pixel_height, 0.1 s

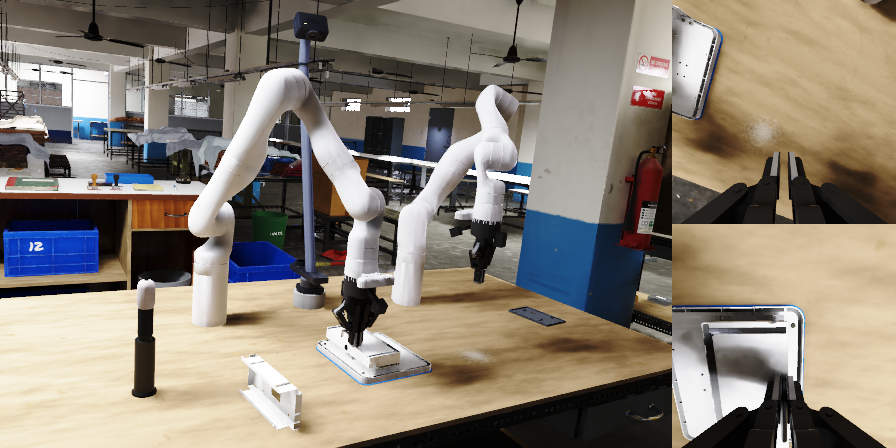R 84 470 1192, 1 100 1, -86 1 -51, 5. L 409 350 1389, 0 100 0, 60 0 80, 8. Camera 551, 1 18 98, 100 -8 0

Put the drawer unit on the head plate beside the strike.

R355336077499501498495 L479273201500500500501
